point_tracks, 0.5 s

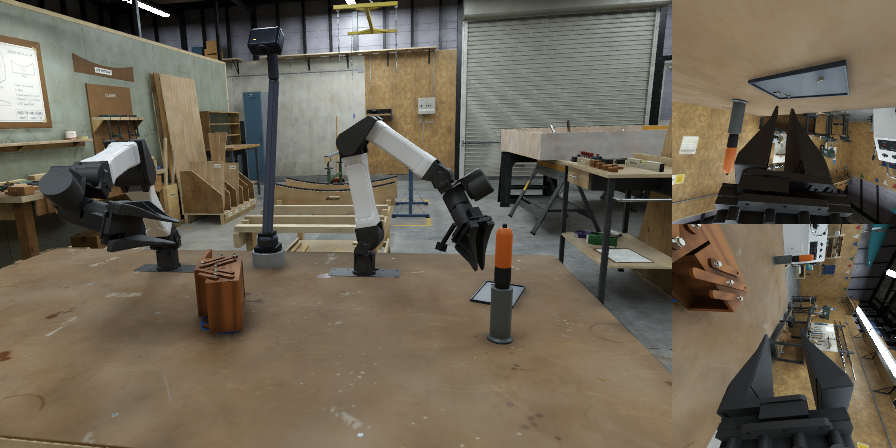R -322 15 923, 96 26 -14, 24 -96 -12, 40. L 349 103 1162, 27 81 -52, 95 -13 29, 16. Camera 419, -3 -98 -21
0: (115.8, 214.8, 0.940)
1: (167.4, 245.3, 0.927)
2: (173.6, 215.7, 0.919)
10: (456.9, 225.3, 1.224)
11: (483.0, 263.7, 1.167)
12: (470.5, 266.0, 1.157)

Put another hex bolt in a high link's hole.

0: (115.9, 214.6, 0.940)
1: (167.4, 245.3, 0.927)
2: (173.6, 215.7, 0.919)
10: (470.3, 234.2, 1.241)
11: (496.8, 273.1, 1.189)
12: (485.1, 275.4, 1.177)
